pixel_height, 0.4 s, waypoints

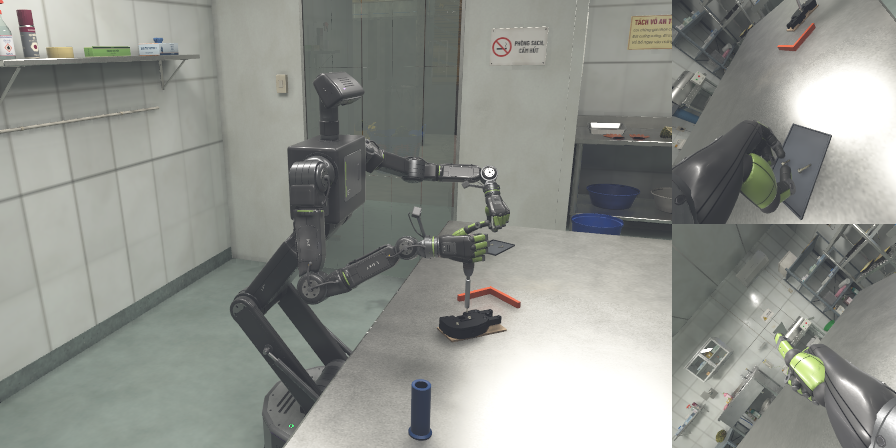R 406 496 1456, 92 -6 39, 39 -10 -92, 0, tips 66 94 80, 22 41 73, 5 40 72, -11 38 71, -28 43 72. L 589 686 2065, -1 100 5, -16 -5 99, 3, tips 17 -34 107, 18 -60 108, 6 -43 74, -10 -40 66, -21 -39 60. Base. Camera 749, -1 30 95, 100 2 0

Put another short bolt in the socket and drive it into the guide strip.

R489235252500499501500t498501500i500501497m500502495r499501495l500500499 L491230063500500500501t500500500i500500500m500500500r500500500l500500500 B500500500
